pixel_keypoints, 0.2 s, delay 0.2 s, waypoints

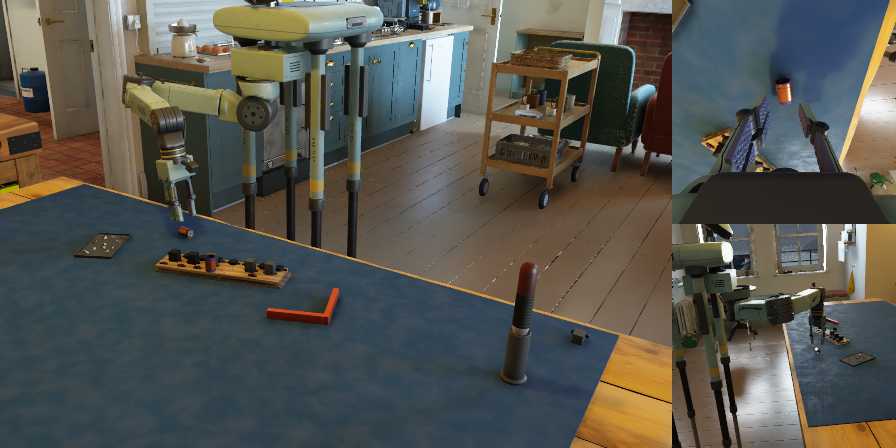R -408 -33 1769, 11 95 28, 65 -28 71, 38. Base. Camera 707, 2 -93 -37

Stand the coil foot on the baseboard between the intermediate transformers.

R335413505336482508358473491 B500500500
